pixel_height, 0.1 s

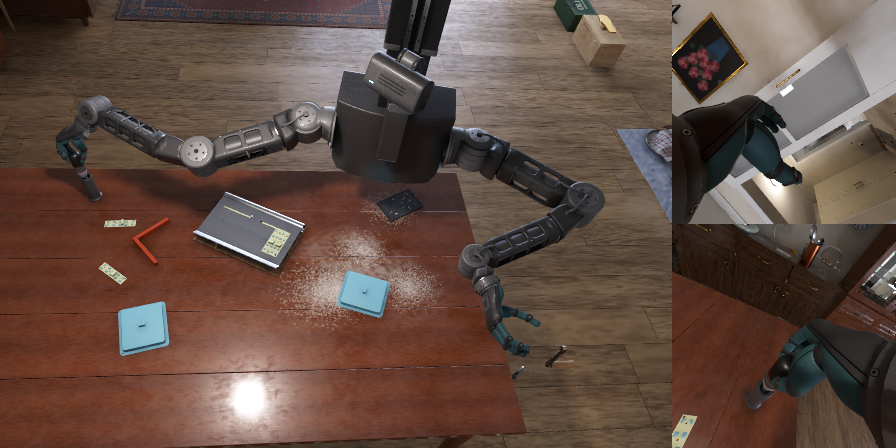R -743 1228 1123, -3 99 -13, -99 -1 12, 27, tips 16 27 124, 22 68 125, 4 70 124, -12 66 122. L 546 1072 488, 83 0 -55, 55 0 83, 75, tips 15 -2 125, 21 -92 126, 4 -92 125, -12 -92 122. Base. Camera 1419, 6 80 59, 100 -8 0

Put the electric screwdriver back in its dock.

R075159187500500500485t504533486i498477492m501489496r500501500 L527336348500500500501t500500500i500500500m500500500r500500500 B500500500
